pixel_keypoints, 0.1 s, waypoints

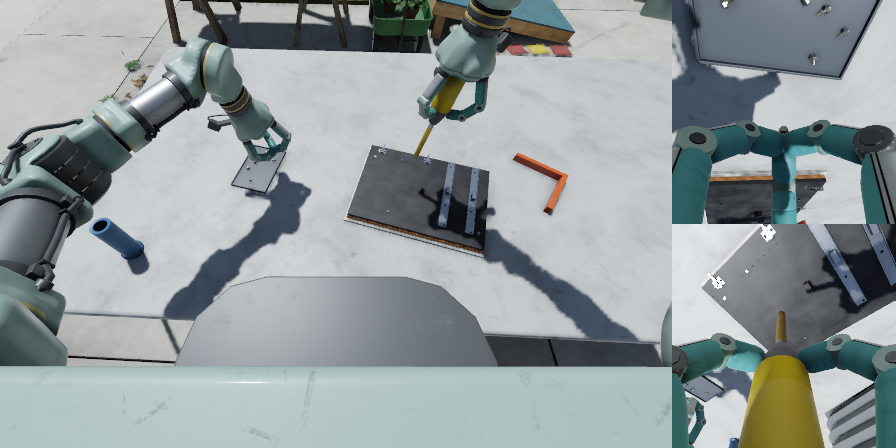R 195 -210 558, -12 53 84, 6 85 -53, 28, tips 0 -24 132, 18 10 132, -19 10 132. L -144 -175 707, 30 39 87, -43 -76 49, 0, tips 0 8 132, 6 -4 133, -6 -4 132. Base. Head 0 59. Camera 1355, 0 -52 -86

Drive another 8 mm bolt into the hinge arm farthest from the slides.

R588227422552323422564340446t500520487i477482477m524485480 L412353476449393467447404473t500497498i496504497m504502497 B500500500 E504500
